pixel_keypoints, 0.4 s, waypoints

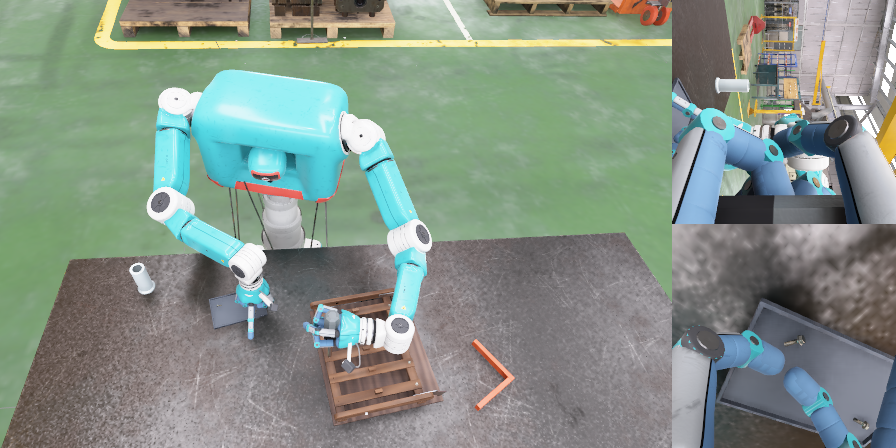R -223 229 1216, -5 65 76, -100 -4 -3, 5, tips 0 -9 111, 95 0 110, 0 10 111, -96 0 109. L -72 231 998, -100 -10 1, -2 10 -100, 0, tips 0 -1 114, 6 0 76, 0 -10 76, -8 0 76. Base. Camera 1105, 4 -65 -76

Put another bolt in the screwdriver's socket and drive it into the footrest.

R415586500422621500416621500t500500500i502500498m500501500r500500500 L519656499466651496467646503t503500500i516498442m504488442r486496441 B500500500
